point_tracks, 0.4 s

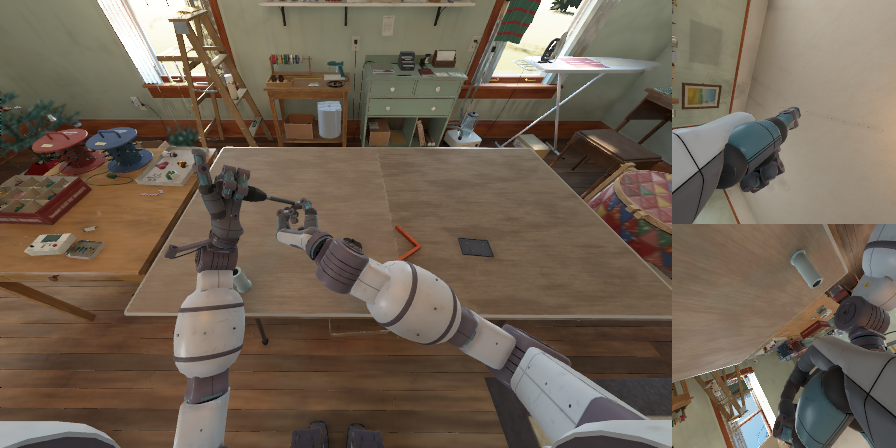R -112 -59 605, -15 -86 49, -86 36 36, 0, tips 26 50 133, 28 66 134, 9 56 80. L -181 -81 424, 64 -23 -73, 4 96 -26, 0, tips 87 -116 98, 31 -50 95, 7 -49 90. Base. Head 0 50. Camera 1492, 0 -64 -77
0: (296.9, 240.9, 0.547)
1: (296.7, 199.6, 0.602)
2: (290.8, 202.6, 0.609)
3: (0.026, 0.050, 0.133)
4: (0.028, 0.066, 0.134)
5: (0.009, 0.056, 0.080)
10: (222.0, 199.3, 0.512)
11: (239.1, 184.9, 0.421)
12: (239.9, 175.2, 0.427)
13: (0.087, -0.116, 0.098)
14: (0.031, -0.050, 0.095)
15: (0.007, -0.049, 0.090)
base: (0.000, 0.000, 0.000)
head: (0.000, 0.874)

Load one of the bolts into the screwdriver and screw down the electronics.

0: (295.1, 241.0, 0.542)
1: (295.3, 199.2, 0.597)
2: (289.7, 202.3, 0.605)
3: (0.025, 0.054, 0.131)
4: (0.028, 0.063, 0.132)
5: (0.009, 0.056, 0.079)
10: (222.4, 199.0, 0.512)
11: (239.3, 184.7, 0.421)
12: (240.1, 175.0, 0.426)
13: (0.083, -0.118, 0.098)
14: (0.031, -0.049, 0.090)
15: (0.007, -0.050, 0.086)
head: (0.002, 0.876)
